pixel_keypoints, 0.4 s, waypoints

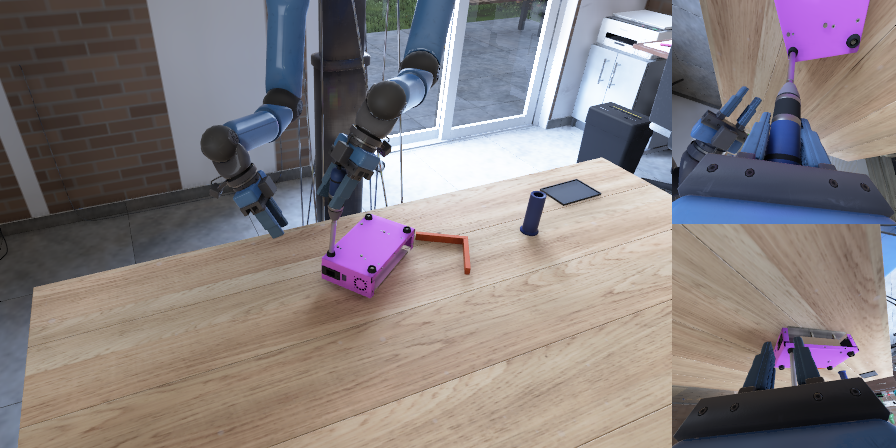R -128 7 1142, 49 76 43, 15 -55 82, 28. L -11 -56 1061, -49 82 30, 54 56 -63, 38. Base. Camera 1547, 0 -83 -56

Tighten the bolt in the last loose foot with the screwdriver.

R412439500439512500444494500 L501377504486465507474450504 B500500500
